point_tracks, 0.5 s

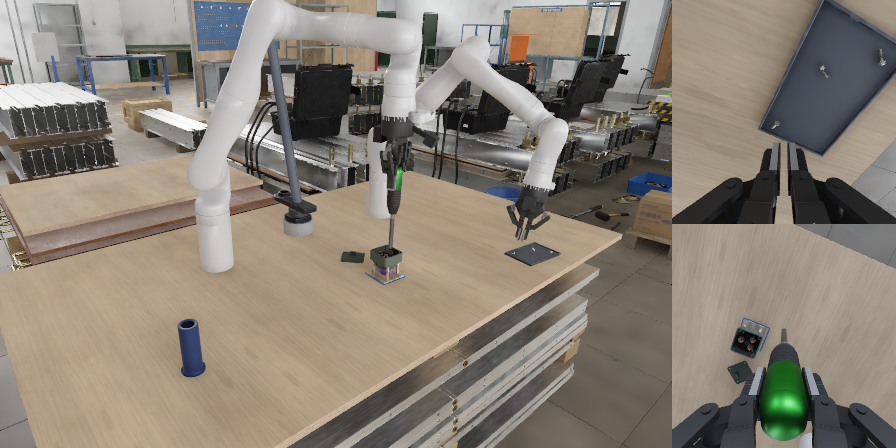R 139 -108 1116, 0 93 38, -50 32 -80, 32. L 563 26 1433, -17 95 27, 85 28 -44, 6. Camera 645, 1 -92 -38
0: (396.7, 125.8, 1.071)
1: (398.5, 174.3, 1.137)
2: (389.6, 179.7, 1.096)
10: (532.7, 193.2, 1.400)
11: (525.8, 232.8, 1.427)
12: (517.0, 230.3, 1.439)

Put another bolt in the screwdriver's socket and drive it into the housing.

0: (396.7, 125.4, 1.071)
1: (397.8, 174.3, 1.133)
2: (390.4, 178.8, 1.099)
10: (541.6, 193.8, 1.409)
11: (538.4, 231.8, 1.450)
12: (529.2, 231.2, 1.450)
